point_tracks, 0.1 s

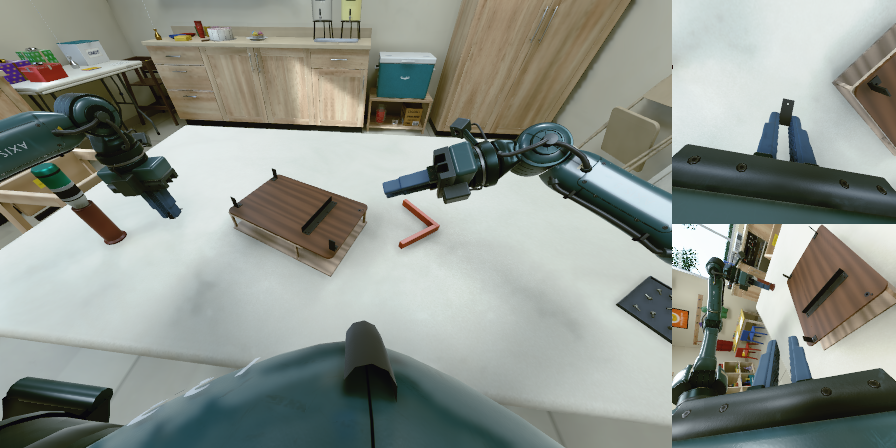R 98 -61 395, -92 21 34, 37 14 92, 14. L -377 -29 508, 10 70 70, 100 -8 -6, 14. Base. Head 6 45. Camera 446, 0 -71 -71
0: (466.3, 168.2, 0.354)
1: (389.0, 185.4, 0.380)
2: (391.8, 190.8, 0.411)
10: (129.5, 163.1, 0.424)
11: (175.9, 209.6, 0.507)
12: (161.7, 210.9, 0.509)
base: (0.000, 0.000, 0.000)
head: (0.104, 0.784)

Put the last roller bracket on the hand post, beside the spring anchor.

0: (465.6, 165.1, 0.355)
1: (389.1, 186.0, 0.381)
2: (391.1, 186.6, 0.413)
10: (121.7, 142.5, 0.394)
11: (175.3, 195.4, 0.473)
12: (164.1, 196.8, 0.479)
head: (0.107, 0.787)
